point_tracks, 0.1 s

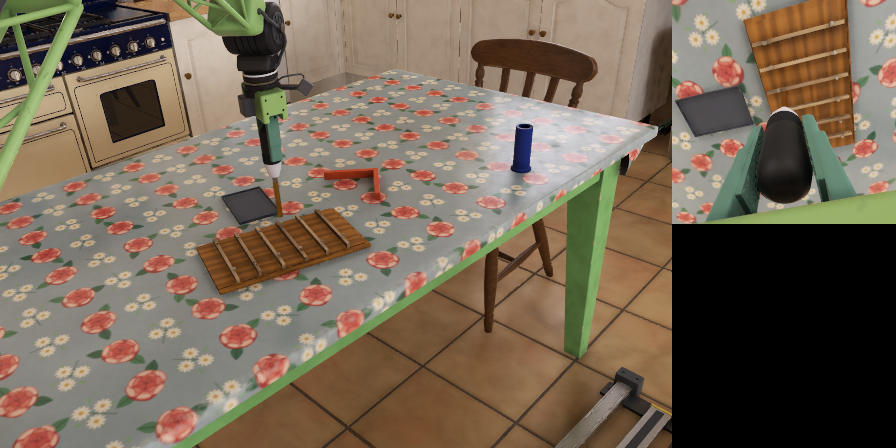R -123 -131 1155, 8 86 50, 44 42 -79, 36. Base. Camera 633, -7 -86 -50
0: (262.5, 95.4, 1.095)
1: (266.4, 150.6, 1.178)
2: (276.7, 160.2, 1.133)
base: (0.000, 0.000, 0.000)

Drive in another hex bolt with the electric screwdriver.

0: (262.4, 95.1, 1.095)
1: (269.5, 153.3, 1.163)
2: (273.2, 156.7, 1.147)
